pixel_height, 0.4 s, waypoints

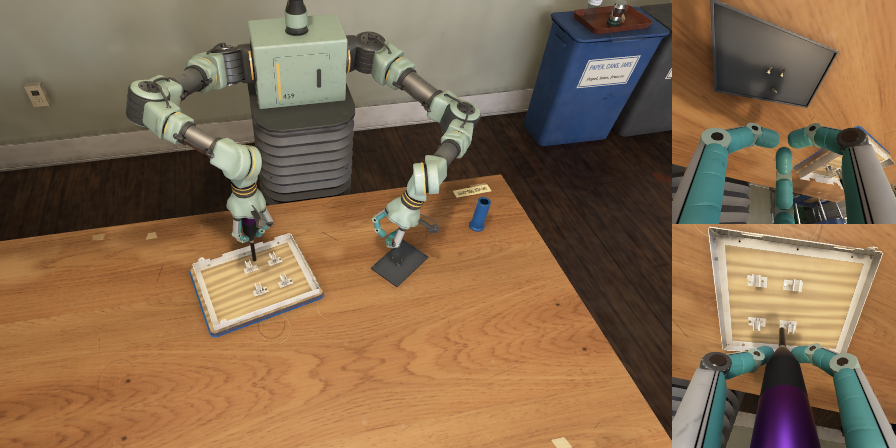R -209 1004 904, -2 100 -1, -100 -2 -1, 24, tips 0 -22 144, 17 8 144, -17 8 144. L 160 1083 958, -34 94 -3, 7 0 -100, 12, tips 0 13 133, 12 -7 133, -12 -7 133. Base. Camera 1165, 1 73 68, 100 -2 0

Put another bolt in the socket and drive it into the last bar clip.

R249232162500500500485t502525486i469478472m523487484 L388251029516470484499t500500500i500500500m500500501 B500500500
